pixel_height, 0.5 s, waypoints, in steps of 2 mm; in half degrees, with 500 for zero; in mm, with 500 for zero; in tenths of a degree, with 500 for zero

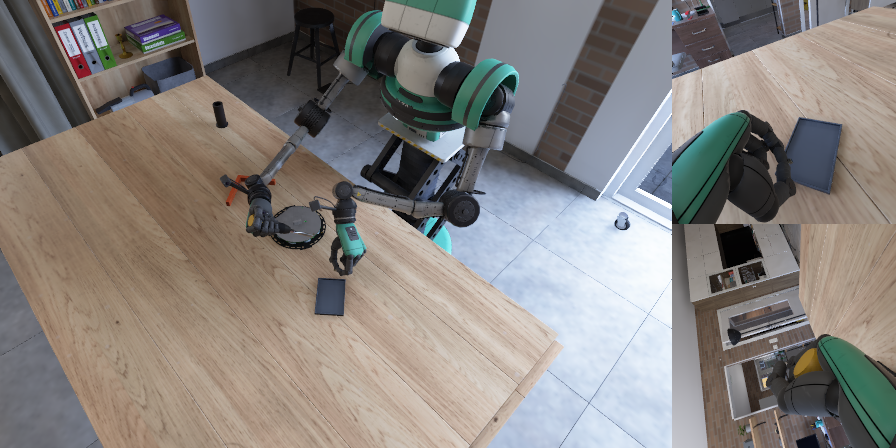R -159 789 699, 51 -64 -57, -27 51 -82, 0, tips 35 64 103, 20 38 68, 5 36 67, -9 33 63, -22 32 59. L 15 970 677, -32 90 -28, -59 4 81, 0, tips 18 -41 105, 20 -54 107, 7 -45 63, -10 -43 56, -22 -42 51. Base. Camera 1774, 1 75 66, 100 -1 0

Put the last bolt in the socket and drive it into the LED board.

R266220493500500500500t499501499i501507490m500508493r499511490l502511490 L334256405473521524500t500495498i500505497m500500500r500500500l501501500 B500500500
